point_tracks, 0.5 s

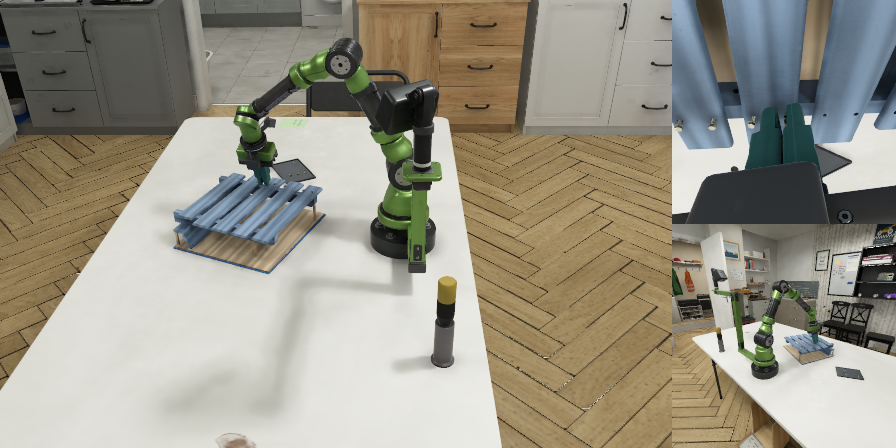R -198 -124 1858, 11 65 75, -97 -11 24, 6. Camera 971, -3 -85 -52
0: (254.3, 145.8, 1.768)
1: (267.5, 178.4, 1.855)
2: (258.6, 177.5, 1.861)

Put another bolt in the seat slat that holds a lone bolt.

0: (254.9, 147.2, 1.774)
1: (267.1, 179.5, 1.862)
2: (260.2, 178.8, 1.867)
